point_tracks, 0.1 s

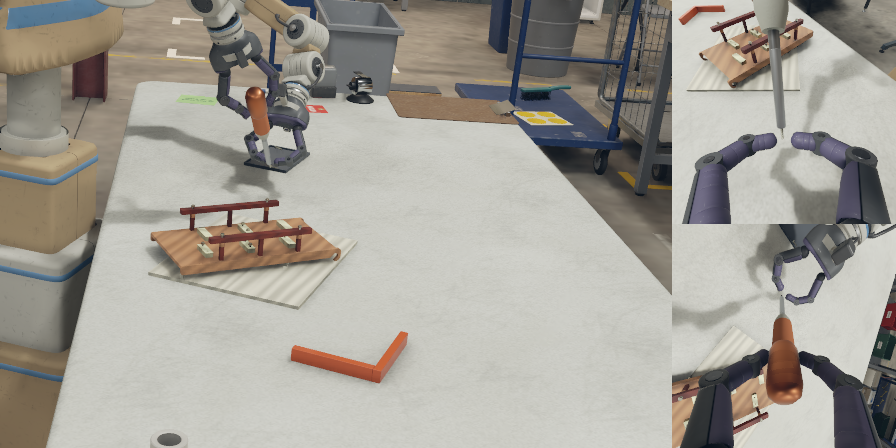R -141 -211 1958, 28 73 62, 87 -46 16, 29, tips 0 -23 145, 0 22 145. L -129 -115 2121, -27 85 -45, -96 -19 22, 14, tips 0 15 130, 0 -15 131. Base. Camera 739, 9 -93 -36
0: (233.2, 48.4, 1.883)
1: (243.5, 110.6, 1.954)
2: (267.8, 98.4, 1.962)
3: (0.000, -0.023, 0.145)
4: (0.000, 0.022, 0.145)
10: (286.2, 113.4, 2.176)
11: (259.9, 162.0, 2.125)
12: (276.5, 165.0, 2.118)
13: (0.000, 0.015, 0.130)
14: (0.000, -0.015, 0.131)
base: (0.000, 0.000, 0.000)

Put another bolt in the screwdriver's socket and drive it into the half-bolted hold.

0: (231.7, 44.9, 1.874)
1: (246.3, 105.6, 1.946)
2: (263.3, 97.0, 1.952)
3: (0.000, -0.001, 0.136)
4: (0.000, -0.011, 0.130)
10: (288.5, 108.3, 2.182)
11: (262.4, 156.6, 2.131)
12: (278.7, 159.6, 2.124)
